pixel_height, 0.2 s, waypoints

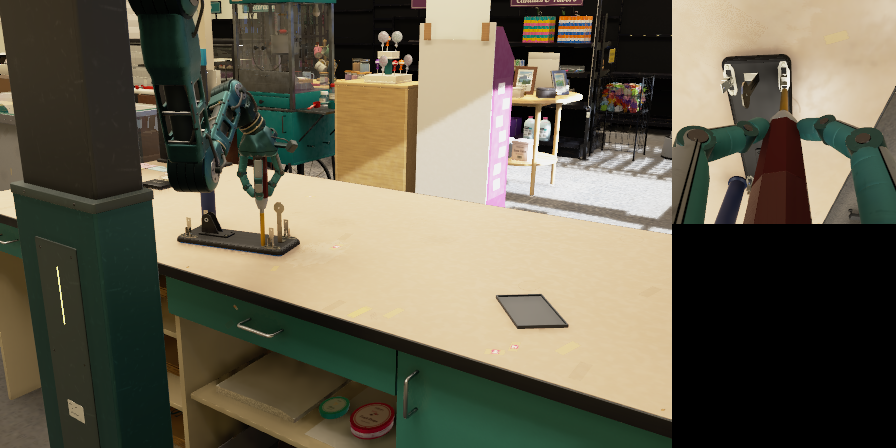R -186 389 1579, -1 100 1, -83 0 -56, 24, tips 0 -23 151, 18 10 151, -15 8 152. Base. Camera 543, 0 28 96, 100 1 0

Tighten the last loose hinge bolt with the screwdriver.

R259192152500500500485t500529483i481476484m516479487 B500500500
